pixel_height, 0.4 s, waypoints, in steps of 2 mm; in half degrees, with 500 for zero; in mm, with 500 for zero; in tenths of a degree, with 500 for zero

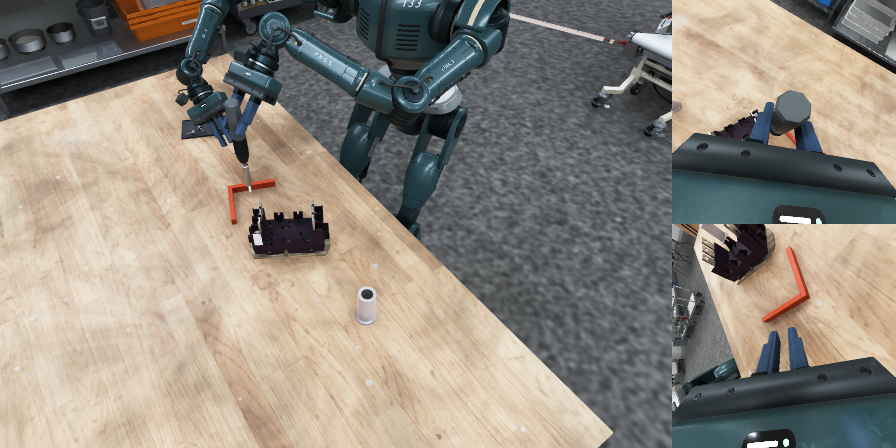R -308 787 1017, 46 67 -58, -87 49 -12, 13. L -213 568 780, -43 70 -56, -79 0 61, 29. Base. Camera 1654, 0 75 67, 100 0 0

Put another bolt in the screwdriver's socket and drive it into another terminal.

R218126428546525496500 L238143537499500500471
